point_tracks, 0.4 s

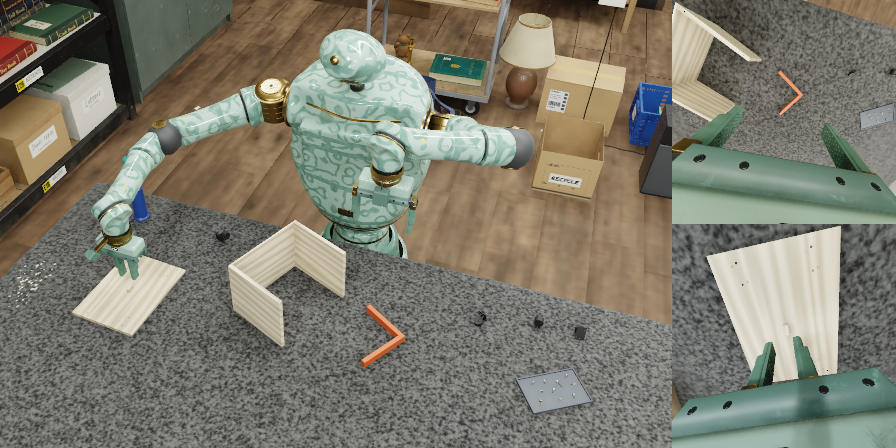R -533 125 1736, -2 74 67, -94 -24 24, 26. L 103 -7 1491, -2 75 67, 94 23 -23, 110. Base. Camera 2087, 2 -75 -66
0: (118.3, 237.5, 1.656)
1: (135.4, 273.8, 1.731)
2: (119.9, 269.2, 1.742)
10: (385.4, 176.8, 1.411)
11: (410.3, 226.7, 1.476)
12: (353.7, 213.1, 1.506)
base: (0.000, 0.000, 0.000)

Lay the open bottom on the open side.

0: (118.5, 247.1, 1.674)
1: (134.8, 283.1, 1.748)
2: (120.0, 277.8, 1.761)
10: (385.5, 176.7, 1.411)
11: (410.3, 226.6, 1.476)
12: (353.7, 213.0, 1.506)
